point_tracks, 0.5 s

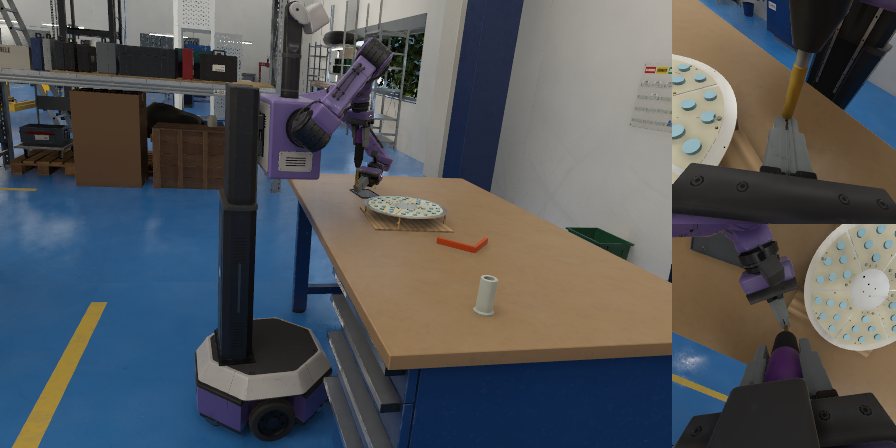R 96 -313 1926, 4 91 42, 75 25 -61, 35. L 85 -143 1987, -53 58 -62, -84 -22 50, 1. Base. Camera 523, 8 -95 -29
0: (359.3, 110.0, 1.876)
1: (354.3, 140.2, 1.943)
2: (365.6, 142.4, 1.909)
10: (371.2, 171.4, 2.062)
11: (354.2, 186.5, 1.992)
12: (358.8, 187.4, 1.981)
base: (0.000, 0.000, 0.000)

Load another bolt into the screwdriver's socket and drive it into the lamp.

0: (357.5, 109.3, 1.881)
1: (358.9, 140.6, 1.933)
2: (361.1, 141.3, 1.915)
10: (371.1, 171.4, 2.061)
11: (354.2, 186.6, 1.991)
12: (358.6, 187.5, 1.981)
